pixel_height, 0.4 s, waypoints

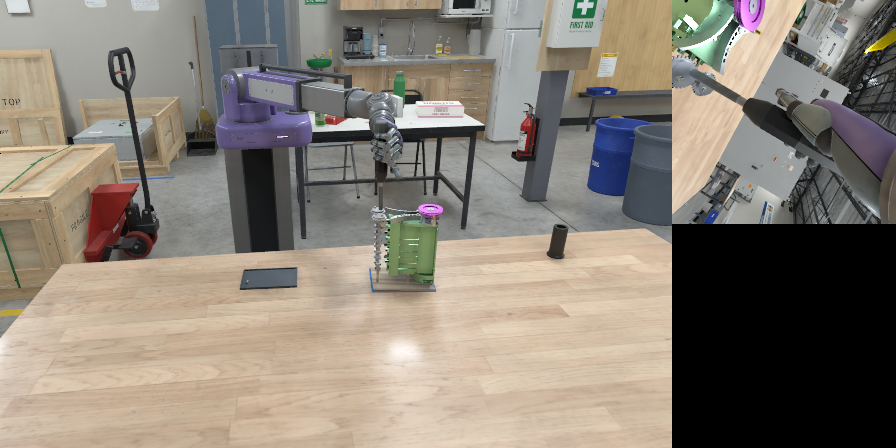R 75 324 1051, -64 30 -71, 76 7 -65, 0, tips 64 96 79, 21 44 88, 5 36 82, -11 32 77, -28 40 73. Base. Camera 659, -1 42 91, 100 1 0

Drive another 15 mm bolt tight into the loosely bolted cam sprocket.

R369161333499500501500t500500500i500499496m500500496r500500496l500500499
